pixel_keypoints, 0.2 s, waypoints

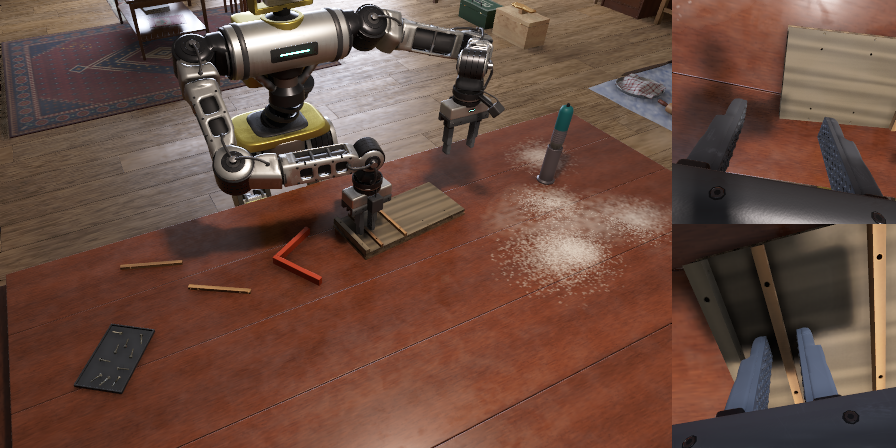R 72 7 1299, 1 76 65, 84 -36 40, 22. L 300 -193 1304, 0 76 65, -90 28 -32, 60. Base. Camera 880, -1 -76 -65

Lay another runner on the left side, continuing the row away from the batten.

R530441497 L628315500 B500500500
